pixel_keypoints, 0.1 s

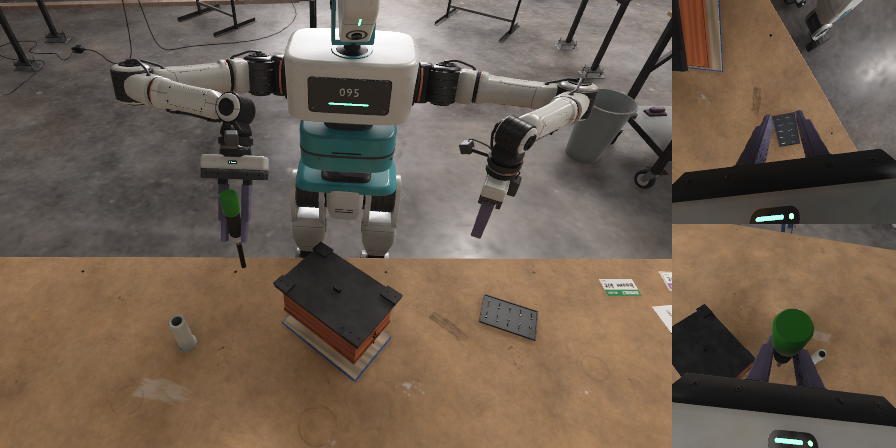R -211 25 875, -4 99 11, -100 -4 0, 30. L 345 4 1008, -2 69 72, 43 -65 63, 42. Base. Camera 1767, 2 -69 -72

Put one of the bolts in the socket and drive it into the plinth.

R398428500403515499393515499 L655445500644488500638513500 B500500539
